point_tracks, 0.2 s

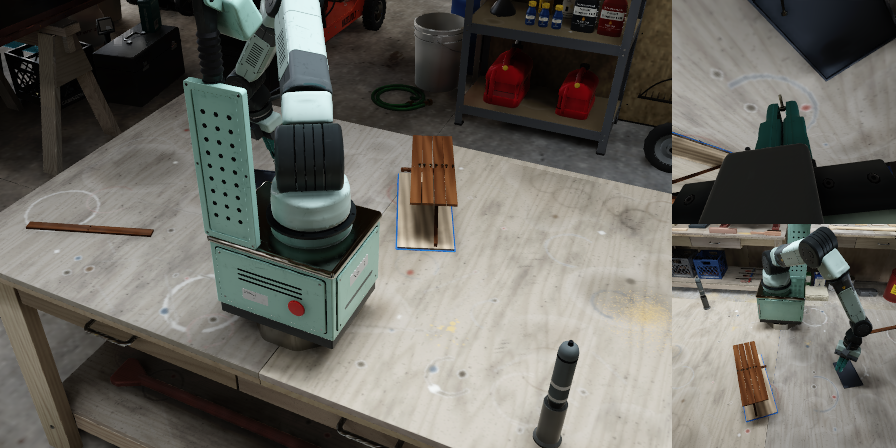R -147 -180 1811, 28 70 65, -69 -32 65, 6. Camera 1003, -1 -81 -58
0: (260.3, 114.0, 1.733)
1: (280.3, 153.4, 1.803)
2: (273.7, 150.7, 1.819)

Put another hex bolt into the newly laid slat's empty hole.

0: (273.2, 108.9, 1.728)
1: (298.7, 146.3, 1.792)
2: (295.1, 143.9, 1.808)
